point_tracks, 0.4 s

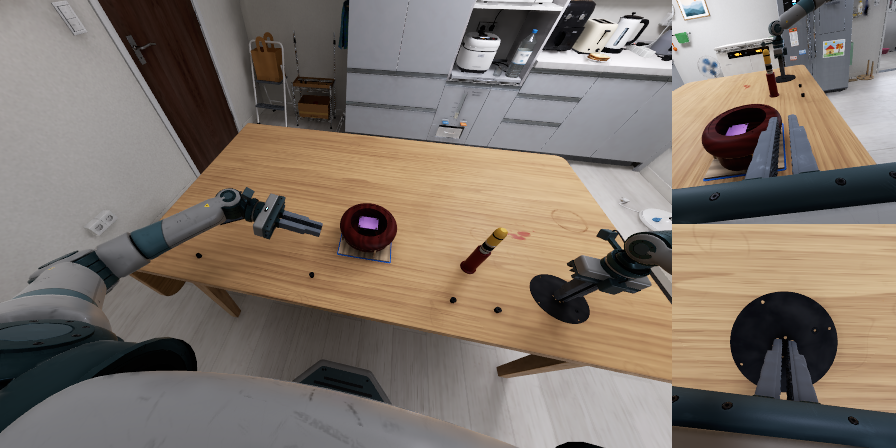R 673 213 666, 1 63 78, 95 24 -21, 7. L -55 15 654, 96 28 4, -20 77 -61, 14. Base. Camera 1429, 0 -63 -78
0: (597.8, 276.6, 0.573)
1: (556.0, 293.1, 0.669)
2: (566.7, 295.9, 0.664)
10: (276.4, 216.5, 0.650)
11: (314.8, 232.7, 0.644)
12: (317.7, 223.6, 0.665)
base: (0.000, 0.000, 0.000)

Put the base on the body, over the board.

0: (602.0, 269.4, 0.558)
1: (559.8, 287.5, 0.654)
2: (567.8, 289.5, 0.650)
10: (264.4, 213.8, 0.648)
11: (302.3, 231.4, 0.645)
12: (306.0, 221.4, 0.668)
